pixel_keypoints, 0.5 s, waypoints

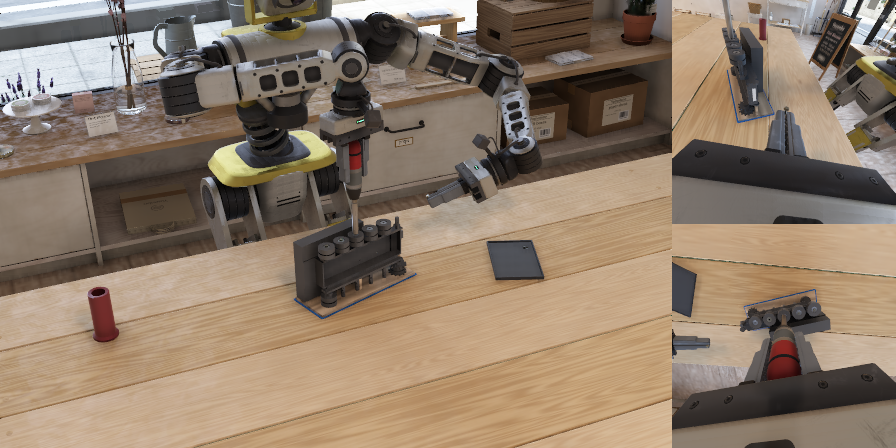R 32 -95 1712, 4 88 47, -78 32 -54, 31. L 202 -49 1928, -90 44 2, -17 -40 90, 2. Base. Camera 1752, -4 -88 -47

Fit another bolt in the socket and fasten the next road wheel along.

R514335502525422500508432504 L640430504586458499588463502 B500500500
